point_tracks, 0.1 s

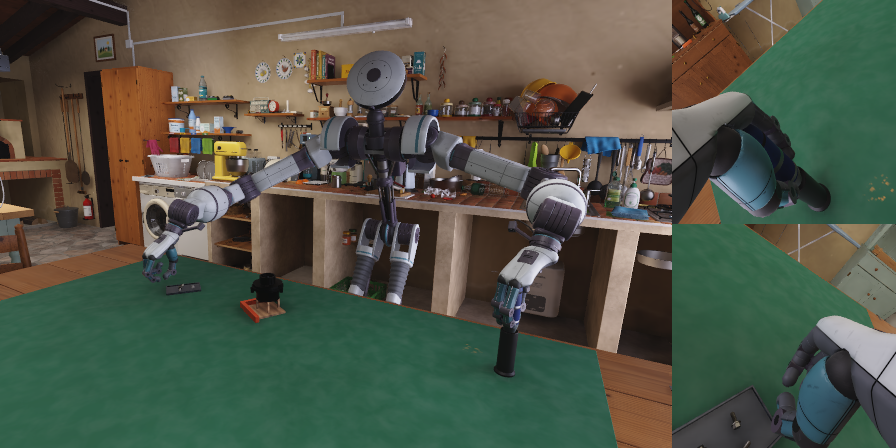R -606 196 1348, -2 98 21, -57 16 -81, 1, tips 24 43 133, 27 74 135, 9 54 92. L 406 214 902, -4 97 23, 75 -12 65, 27, tips 21 -33 153, 34 -80 154, 9 -81 154. Base. Camera 531, 2 -98 -21
0: (158.1, 246.0, 1.324)
1: (163.3, 278.6, 1.357)
2: (157.7, 280.2, 1.340)
3: (0.024, 0.043, 0.133)
4: (0.027, 0.074, 0.135)
5: (0.009, 0.054, 0.092)
10: (517.6, 266.3, 0.875)
11: (514.5, 312.5, 0.917)
12: (505.2, 318.0, 0.887)
13: (0.021, -0.033, 0.153)
14: (0.034, -0.080, 0.154)
15: (0.009, -0.081, 0.154)
base: (0.000, 0.000, 0.000)

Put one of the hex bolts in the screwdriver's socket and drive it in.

0: (161.6, 246.7, 1.326)
1: (167.0, 279.2, 1.359)
2: (160.9, 280.7, 1.344)
3: (0.024, 0.042, 0.134)
4: (0.026, 0.074, 0.135)
5: (0.009, 0.054, 0.093)
10: (517.5, 266.3, 0.874)
11: (513.0, 313.5, 0.911)
12: (506.6, 317.3, 0.891)
13: (0.023, -0.061, 0.144)
14: (0.031, -0.067, 0.150)
15: (0.008, -0.068, 0.149)
